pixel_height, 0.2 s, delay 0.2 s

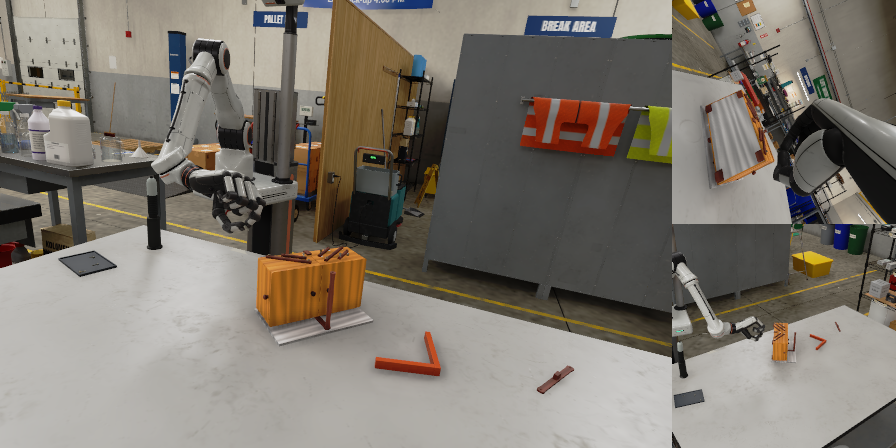R -191 305 882, 43 68 -59, 83 -56 -3, 0, tips 25 55 155, 26 76 157, 9 62 100, -14 58 90, -30 57 81. Base. Camera 503, 3 30 95, 100 -10 0

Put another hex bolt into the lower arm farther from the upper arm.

R256230195496471519500t500502500i500499500m500500500l500500500 B500500500
